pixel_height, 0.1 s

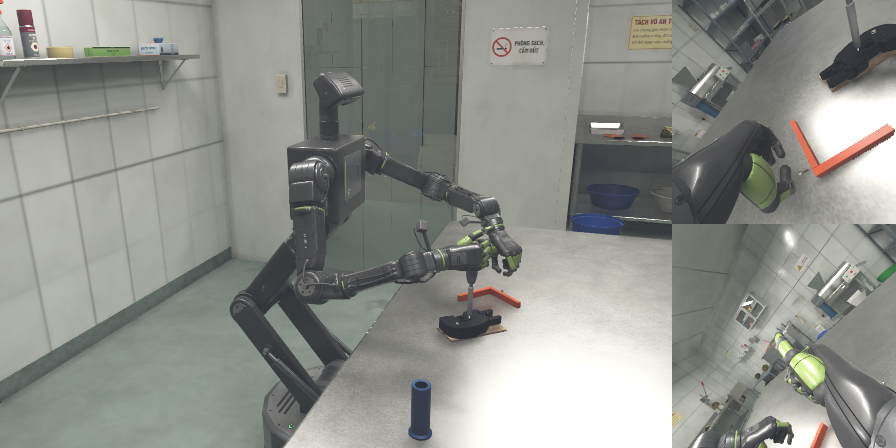R 386 506 1445, 60 -4 80, 79 -9 -60, 0, tips 66 94 80, 22 43 74, 5 42 73, -12 40 72, -29 44 73. L 507 689 1633, 2 100 -3, -44 4 90, 4, tips 17 -34 106, 18 -61 108, 6 -44 74, -10 -40 66, -22 -39 60. Base. Camera 749, -1 30 95, 100 2 0

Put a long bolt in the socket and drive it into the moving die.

R481242236500500500500t498501500i501500497m500501496r500501496l500500499 L502274060500500500499t501500500i500500500m500500500r500500500l500500500 B500500500
